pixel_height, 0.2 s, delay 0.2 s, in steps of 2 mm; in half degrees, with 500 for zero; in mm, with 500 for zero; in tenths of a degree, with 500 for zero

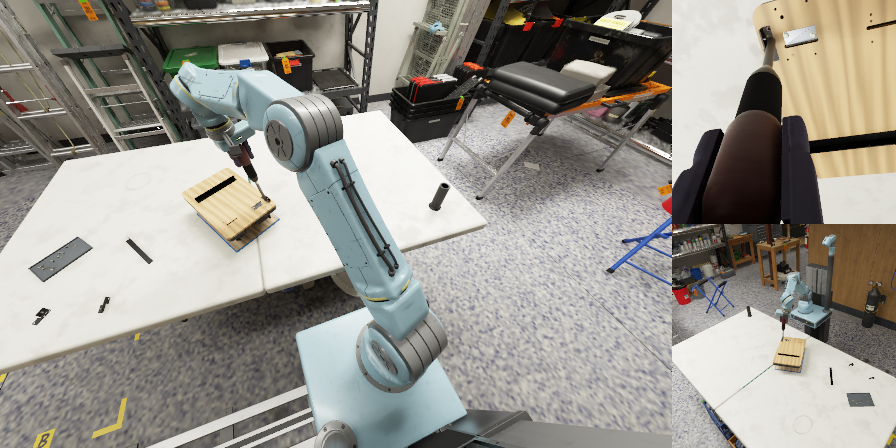R -279 393 540, 11 99 4, -67 11 -73, 34. Base. Camera 674, 0 78 62, 100 0 0

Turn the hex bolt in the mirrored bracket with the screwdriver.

R237161140502499501491
